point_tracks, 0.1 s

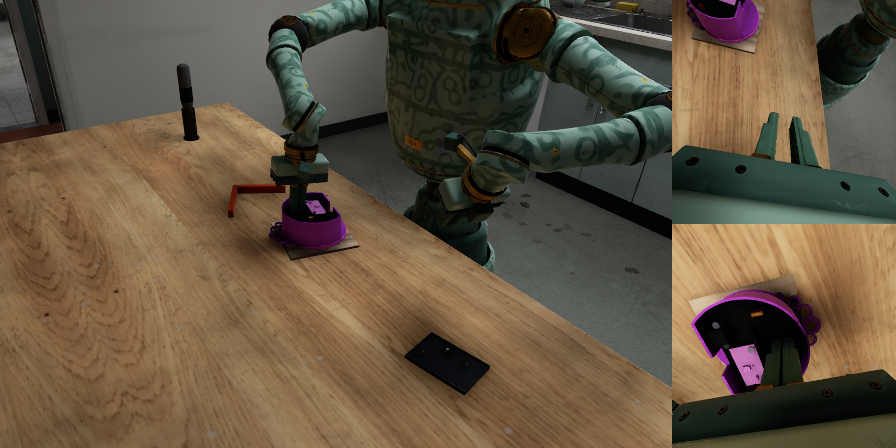R -84 -29 1164, -10 87 49, -93 10 -36, 1. L 203 -9 983, -22 42 88, 94 -16 31, 16. Base. Camera 649, 2 -86 -52
0: (299.4, 157.5, 1.105)
1: (300.2, 209.1, 1.167)
2: (290.8, 209.9, 1.160)
10: (477.5, 185.6, 0.877)
11: (456.3, 216.2, 0.988)
12: (438.8, 219.4, 0.977)
base: (0.000, 0.000, 0.000)

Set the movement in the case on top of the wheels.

0: (298.8, 161.1, 1.108)
1: (300.0, 212.2, 1.171)
2: (290.9, 213.1, 1.163)
